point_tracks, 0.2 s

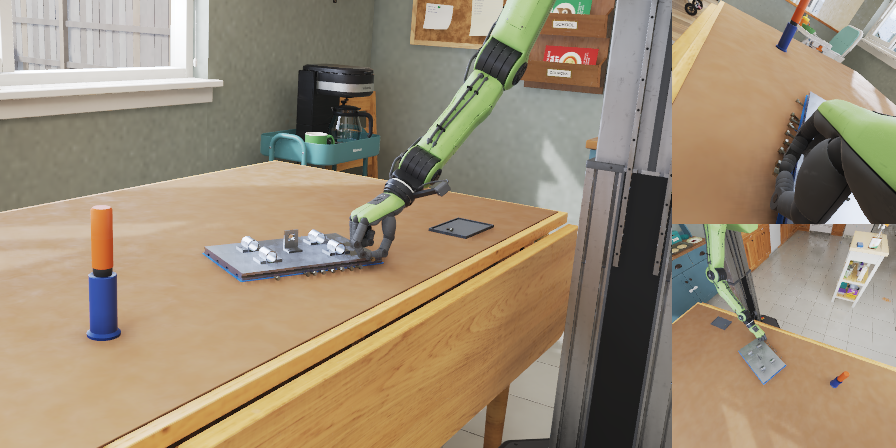R 62 72 1545, -14 99 6, -83 -9 -55, 0, tips 18 38 106, 19 51 108, 7 45 65, -10 42 58. Base. Camera 466, 5 -97 -25
0: (376.3, 198.6, 1.537)
1: (371.4, 260.5, 1.550)
2: (362.9, 259.9, 1.539)
3: (0.018, 0.038, 0.106)
4: (0.019, 0.051, 0.108)
5: (0.007, 0.045, 0.065)
6: (-0.010, 0.042, 0.058)
base: (0.000, 0.000, 0.000)

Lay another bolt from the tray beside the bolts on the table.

0: (375.6, 200.7, 1.538)
1: (370.6, 262.5, 1.551)
2: (362.2, 261.9, 1.540)
3: (0.018, 0.040, 0.105)
4: (0.020, 0.047, 0.105)
6: (-0.010, 0.042, 0.057)
